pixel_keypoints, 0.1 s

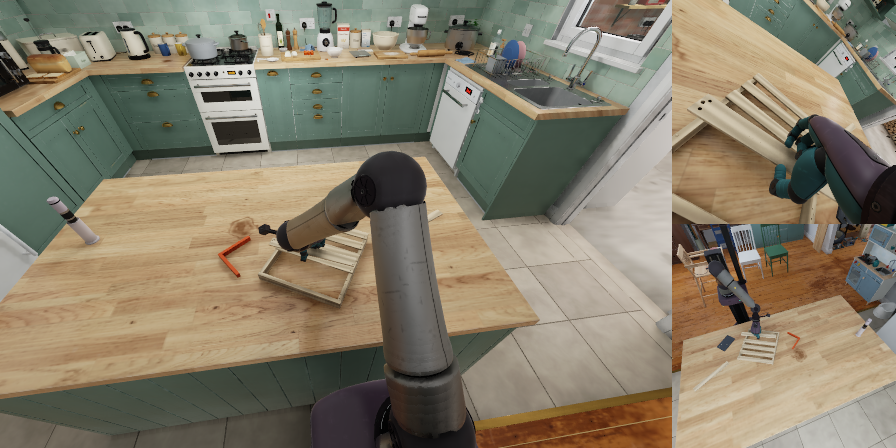R -90 94 877, 0 70 71, 30 -68 67, 16, tips 18 25 107, 18 67 108, 7 45 63, -10 43 56, -22 41 51. Base. Camera 789, 0 -71 -71

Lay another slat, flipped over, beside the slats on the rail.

R461520479463559487466552475t500511495i502488495m500500500r500500500l500500500
